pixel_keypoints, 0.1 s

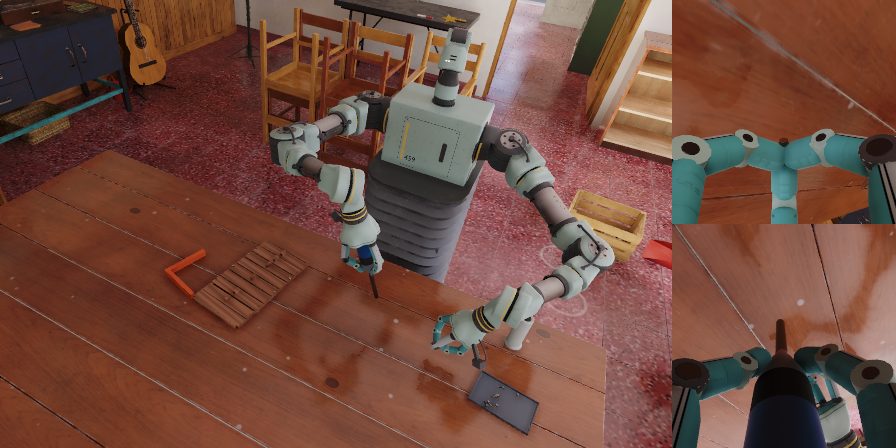R 81 101 1110, 25 78 57, 96 -28 -3, 21, tips 0 -19 146, 16 8 146, -18 8 146. L 254 307 1146, -58 52 63, -67 13 -73, 0, tips 0 8 131, 6 -4 131, -7 -4 132. Base. Camera 997, 8 -77 -64

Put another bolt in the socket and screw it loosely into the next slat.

R522505503527563502536559503t498522488i478490486m527481479 L622644518579662512585666513t500499499i498501498m502501498 B500500500
